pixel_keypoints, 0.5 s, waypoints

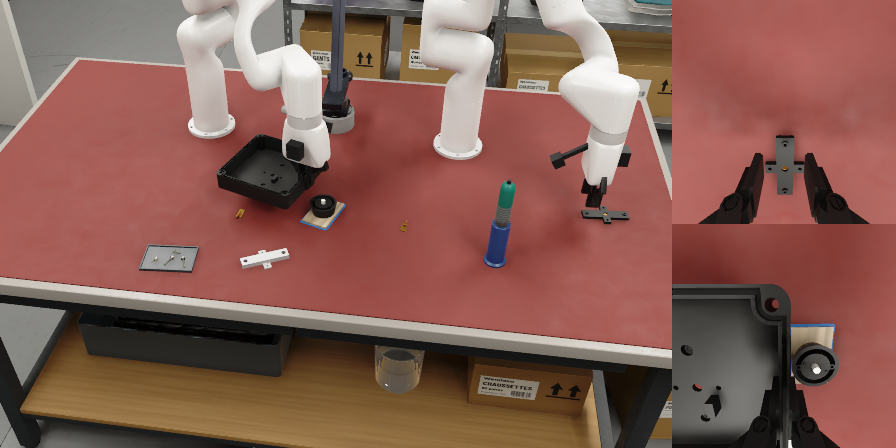R -67 -106 1702, 0 77 64, 89 30 -35, 7. L 578 -73 1694, 0 77 64, 7 -64 76, 42. Camera 1869, 0 -76 -64

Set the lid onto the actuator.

R503378485498443485506447486 L765384500751438500756463500
